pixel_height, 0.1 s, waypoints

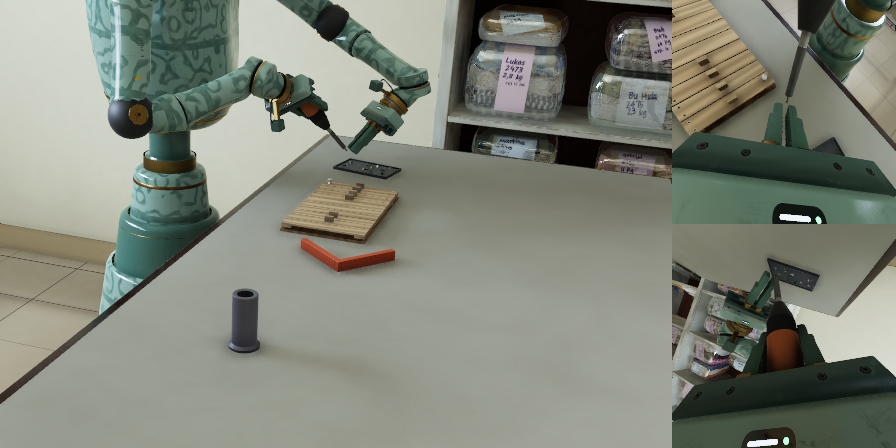R -21 459 2011, 60 45 66, -78 52 34, 37. L 78 552 2047, -63 72 -29, -42 0 91, 6. Base. Camera 643, 2 34 94, 100 -6 0

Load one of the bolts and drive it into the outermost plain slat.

R313106197501501500463 L358141100506491496502 B500499500
